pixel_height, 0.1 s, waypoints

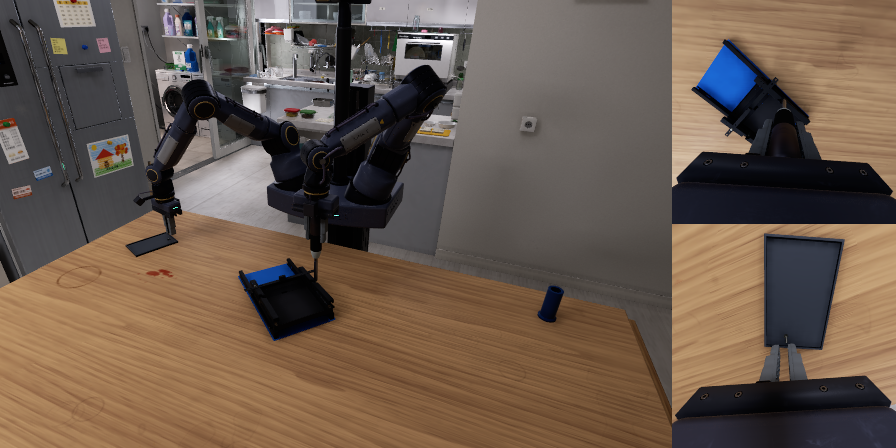R -579 683 1248, 0 100 0, -80 0 59, 11. L -41 513 925, 0 100 0, 92 0 -38, 32. Base. Camera 723, 1 46 89, 100 -3 0

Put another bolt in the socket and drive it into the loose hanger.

R170229040500499500500 L315235209501501500490 B500500500
